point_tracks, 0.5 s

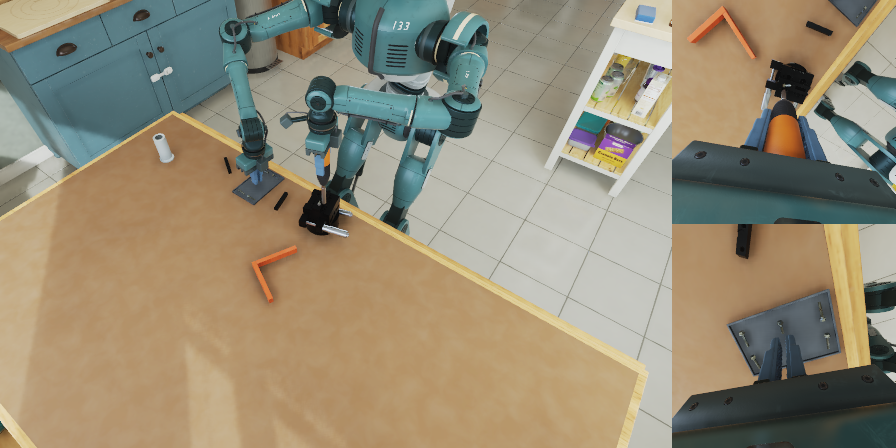R -254 -145 1396, -8 58 81, 67 -57 47, 8. L -33 -151 1108, 0 63 77, 30 -74 61, 35. Base. Camera 1019, 0 -64 -77
0: (253.3, 151.4, 1.298)
1: (252.7, 180.2, 1.389)
2: (259.3, 175.7, 1.403)
10: (321.0, 126.1, 1.015)
11: (325.3, 157.0, 1.124)
12: (318.5, 171.2, 1.091)
base: (0.000, 0.000, 0.000)

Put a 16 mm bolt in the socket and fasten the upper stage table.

0: (255.2, 139.1, 1.247)
1: (255.0, 170.6, 1.336)
2: (260.9, 165.1, 1.351)
10: (347.5, 117.4, 0.992)
11: (348.7, 151.0, 1.099)
12: (343.5, 162.8, 1.071)
